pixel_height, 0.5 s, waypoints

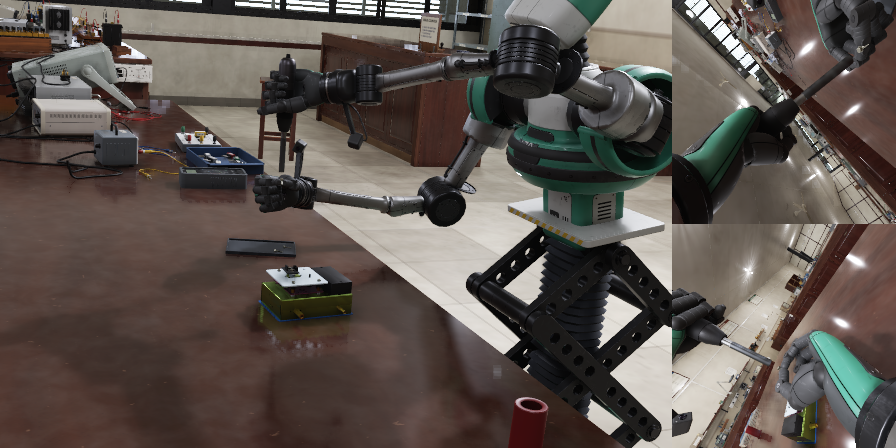R -78 366 1630, 30 -24 -92, -95 0 -31, 0, tips 18 40 106, 20 53 108, 7 44 66, -10 41 59, -22 41 54. L -139 205 1612, -95 10 -29, 27 -15 -95, 0, tips 35 -64 103, 20 -39 66, 5 -38 66, -10 -34 62, -23 -32 59. Base. Camera 540, 2 26 97, 100 -8 0

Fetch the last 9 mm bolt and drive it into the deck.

R281182179500483500500t501504498i500497498m500501498r500500499l500501498 L254100336501500499500t499500499i500494492m500493493r500492493l499491489 B500500500
